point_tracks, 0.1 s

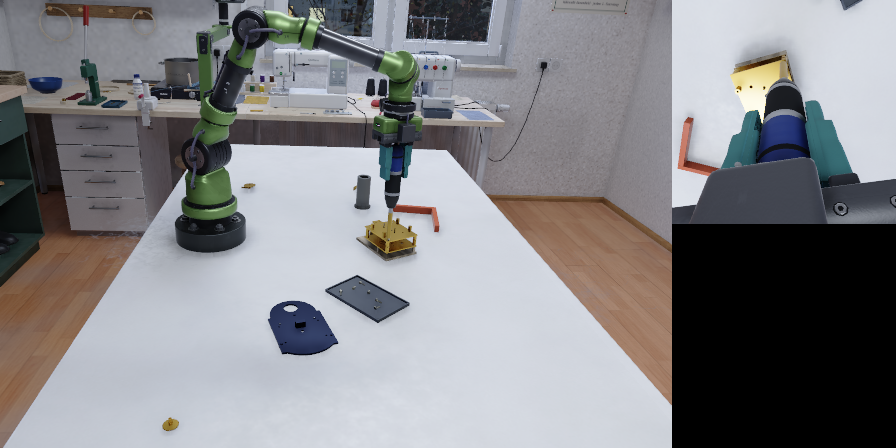R 127 -113 1146, -4 92 40, -90 14 -40, 35. Camera 571, 4 -91 -41
0: (397.4, 116.7, 1.099)
1: (403.6, 170.2, 1.157)
2: (382.0, 172.7, 1.135)

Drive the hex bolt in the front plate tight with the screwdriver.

0: (397.4, 117.1, 1.100)
1: (396.9, 171.3, 1.152)
2: (388.9, 172.2, 1.143)
